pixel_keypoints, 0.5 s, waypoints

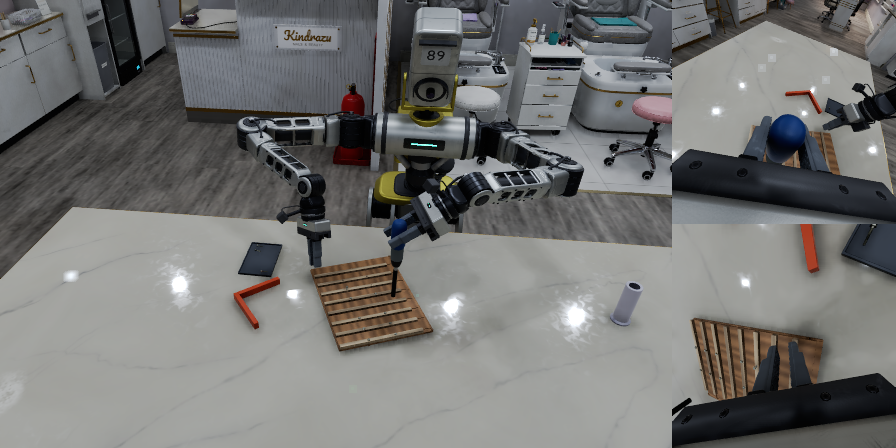R -56 103 1397, 5 98 20, -50 -15 86, 14. L 126 29 1153, -84 50 19, -15 -56 81, 34. Base. Camera 940, 0 -82 -57

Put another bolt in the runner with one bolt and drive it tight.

R429478533447537534448533536 L602478499554513488557521512 B500500500
